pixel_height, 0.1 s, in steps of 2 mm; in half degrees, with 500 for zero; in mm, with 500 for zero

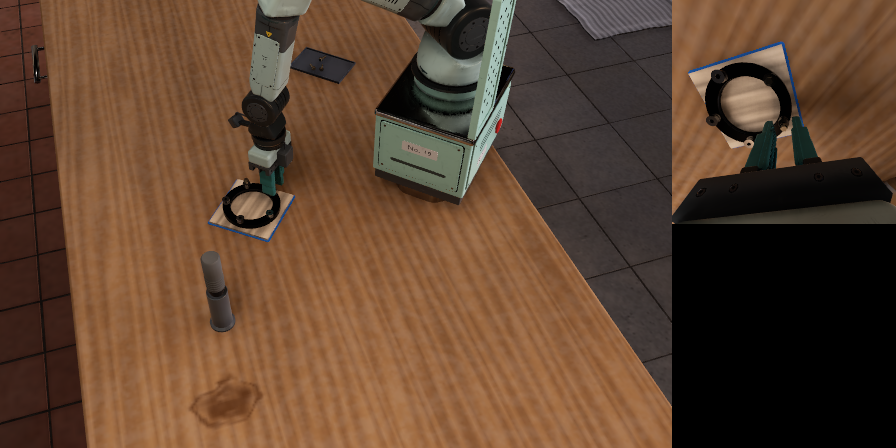R -130 1118 1100, 0 100 0, 44 0 90, 24. Camera 1928, 0 75 66, 100 0 0

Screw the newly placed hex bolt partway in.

R272183405501500500496
